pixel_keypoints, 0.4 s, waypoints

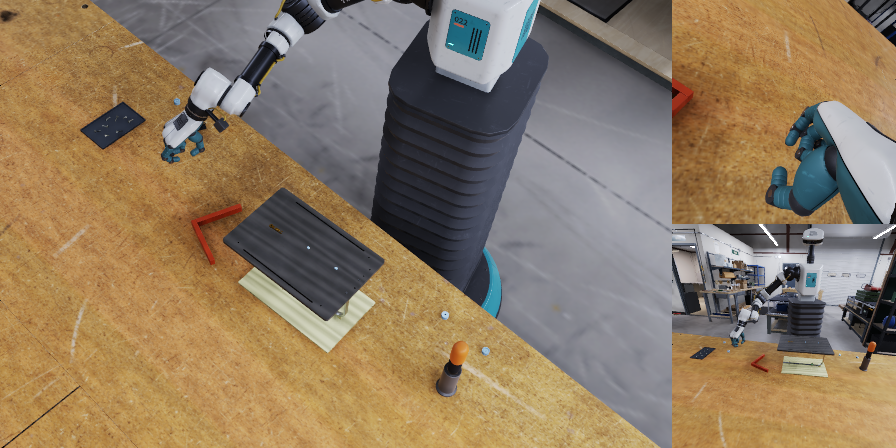R -381 -166 2079, 1 57 82, -89 37 -25, 15, tips 17 25 107, 17 69 107, 6 43 74, -10 40 66, -22 39 59. Base. Camera 1703, 5 -58 -81

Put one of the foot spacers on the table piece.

R326328555338373551325377552t500500500i500500500m500500500r500500500l500500500 B500500500
